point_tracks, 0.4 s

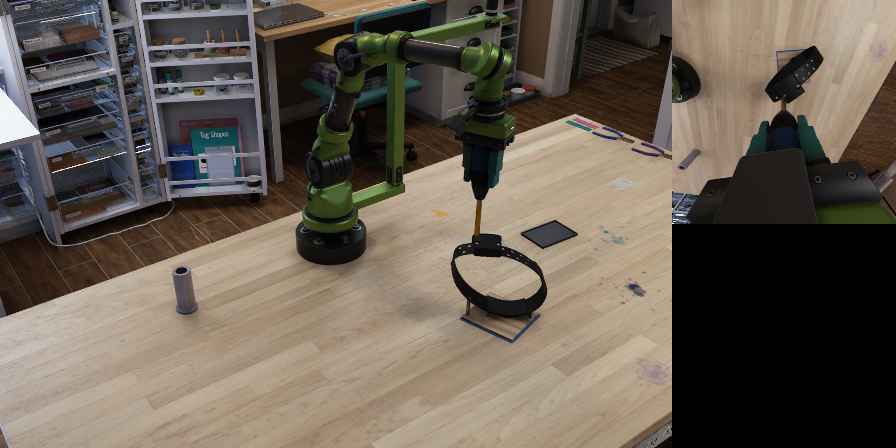R 269 -88 1411, 3 85 52, 83 27 -49, 38. Camera 1757, -3 -86 -52
0: (485.2, 115.3, 1.349)
1: (466.1, 171.7, 1.425)
2: (495.0, 179.2, 1.397)

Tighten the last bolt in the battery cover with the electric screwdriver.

0: (485.2, 117.2, 1.351)
1: (469.0, 174.4, 1.424)
2: (492.8, 180.4, 1.401)
